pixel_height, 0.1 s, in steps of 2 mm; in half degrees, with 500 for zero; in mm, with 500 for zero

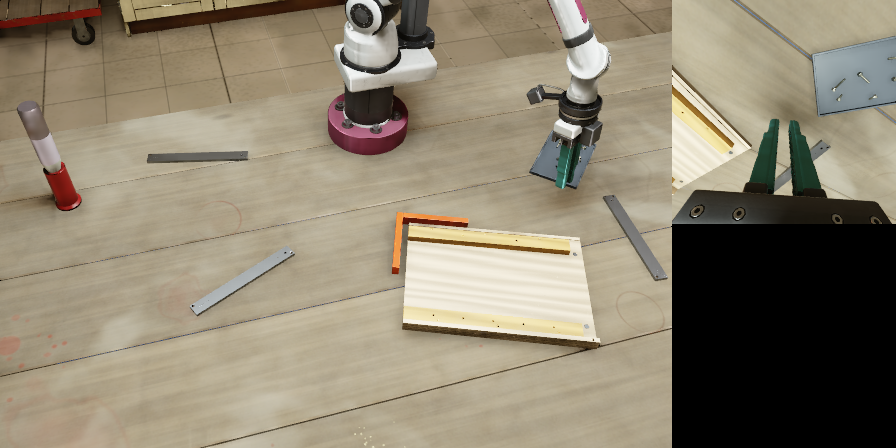R 425 845 881, 8 99 -9, 73 1 69, 12. Camera 1668, 0 74 67, 100 0 0

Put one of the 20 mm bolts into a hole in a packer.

R565163410500458499500
